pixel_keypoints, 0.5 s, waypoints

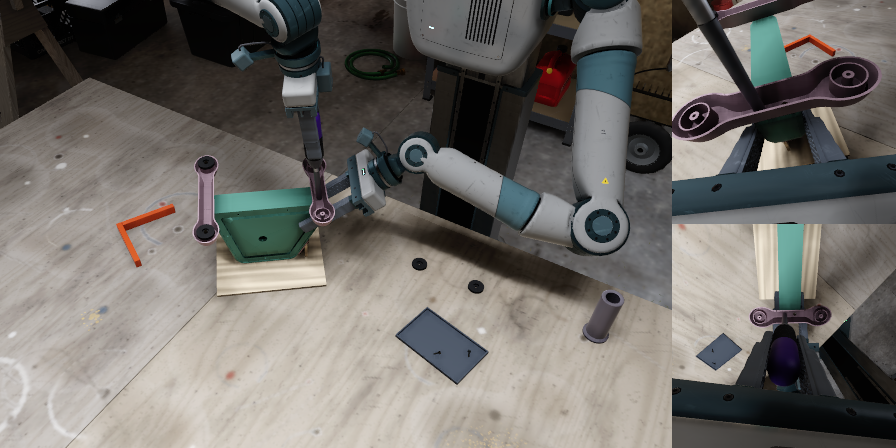R -37 -139 1059, 11 61 78, 3 -79 61, 33. L -59 -18 1226, -82 44 36, -7 -71 70, 50. Base. Camera 976, 0 -72 -70

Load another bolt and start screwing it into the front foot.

R466278527476372525477362508 L520445504470471501471500508 B500500500
